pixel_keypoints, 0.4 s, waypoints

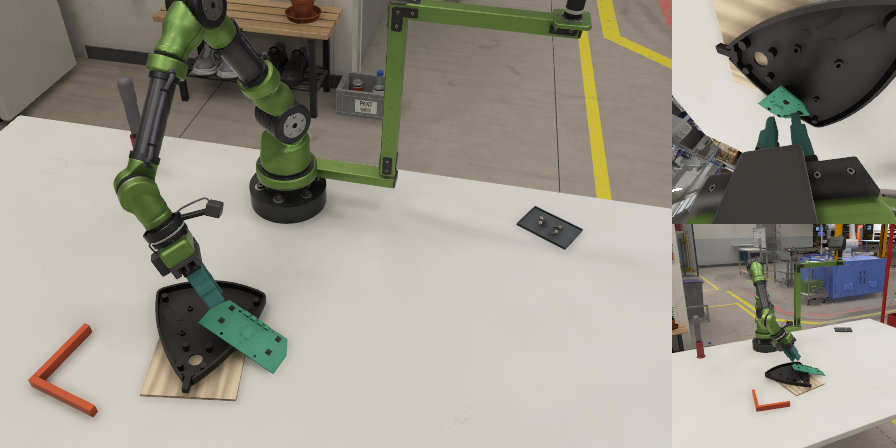R -210 121 1038, 47 80 38, -26 -28 92, 21. Camera 878, 0 -74 -67

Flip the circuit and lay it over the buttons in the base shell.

R317528539368602517365602512
